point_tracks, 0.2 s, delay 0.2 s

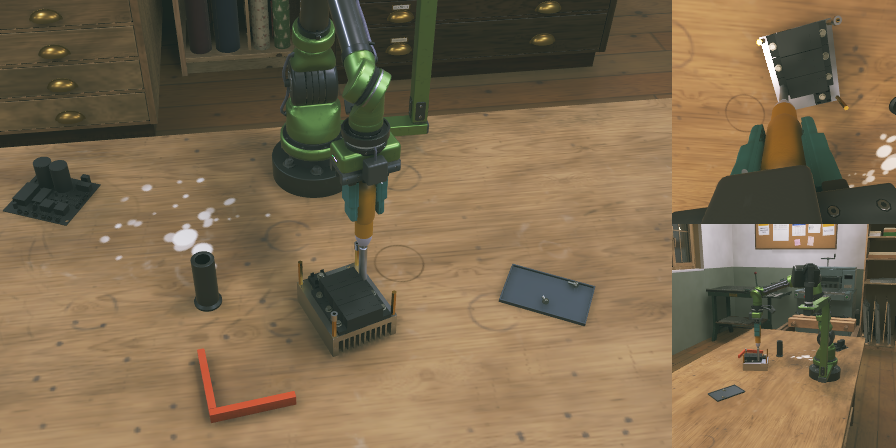R 44 -27 1323, 1 75 66, -92 26 -28, 34. Camera 1070, 0 -75 -66
0: (364.6, 142.8, 1.244)
1: (379.2, 201.4, 1.331)
2: (347.4, 210.2, 1.316)

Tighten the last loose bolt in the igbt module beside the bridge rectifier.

0: (364.5, 146.1, 1.248)
1: (368.9, 206.7, 1.330)
2: (357.2, 210.0, 1.325)
